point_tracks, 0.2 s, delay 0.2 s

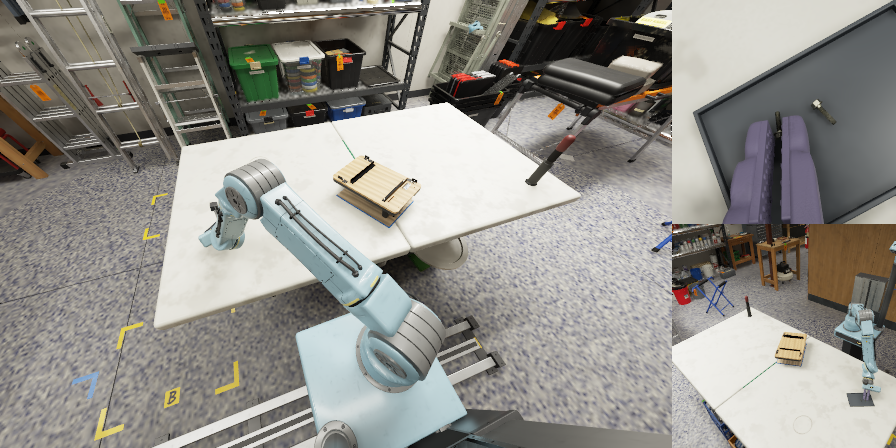R -442 14 858, -55 -13 83, 75 -52 41, 7. Base. Camera 697, 0 -62 -78
0: (223.7, 231.7, 0.759)
1: (216.2, 228.6, 0.853)
2: (222.9, 224.9, 0.864)
base: (0.000, 0.000, 0.000)

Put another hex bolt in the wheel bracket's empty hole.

0: (223.8, 231.2, 0.758)
1: (216.0, 228.2, 0.851)
2: (223.0, 224.4, 0.863)
